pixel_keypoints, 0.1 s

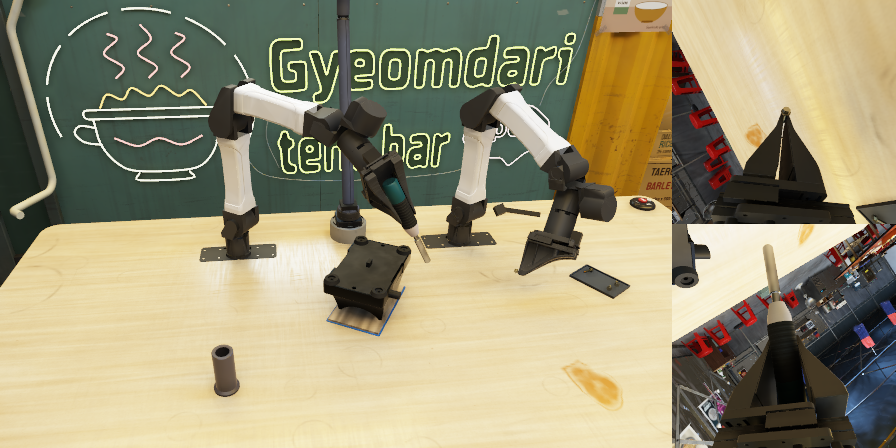R 136 -20 1044, 53 71 -45, 83 -54 12, 32. L 411 102 1167, -33 95 -2, 48 19 86, 3. Camera 761, 1 -87 -49

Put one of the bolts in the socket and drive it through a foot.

R542418513570486517586468515 L693490496672565494672564498
